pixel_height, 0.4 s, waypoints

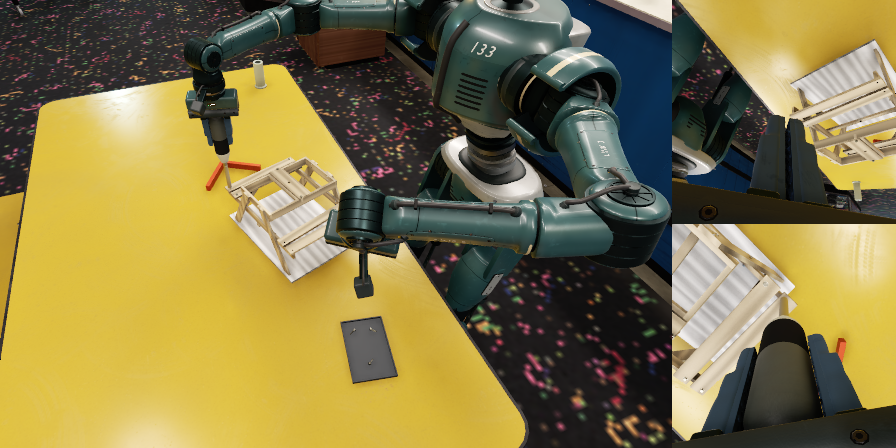R -281 619 919, -1 100 0, -99 -1 -12, 36. L 50 570 524, 8 85 53, -97 -6 24, 2. Base. Camera 885, 0 70 71, 100 0 0

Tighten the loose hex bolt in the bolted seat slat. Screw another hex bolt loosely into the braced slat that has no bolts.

R220138264500501499464 L363234340505490493498 B500500500
